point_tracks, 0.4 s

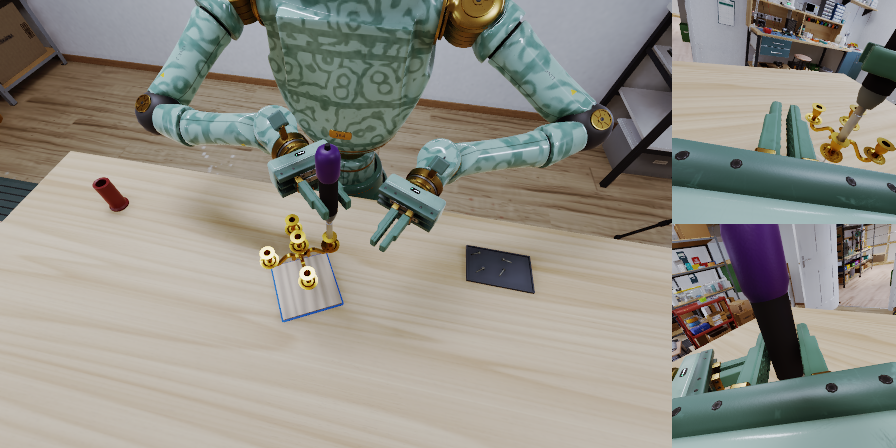R -3 -29 510, 53 69 -49, -85 43 -31, 29. L 76 29 555, -61 71 -36, -79 -50 34, 8. Base. Camera 690, 0 -57 -82
0: (296.4, 158.5, 0.569)
1: (346.0, 198.1, 0.518)
2: (319.2, 211.1, 0.503)
10: (416.1, 192.4, 0.599)
11: (372.9, 235.7, 0.560)
12: (386.7, 244.3, 0.550)
base: (0.000, 0.000, 0.000)

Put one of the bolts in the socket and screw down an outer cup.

0: (297.4, 158.6, 0.570)
1: (339.6, 201.7, 0.515)
2: (328.0, 207.3, 0.508)
10: (416.1, 192.5, 0.599)
11: (372.7, 235.6, 0.560)
12: (386.9, 244.4, 0.550)
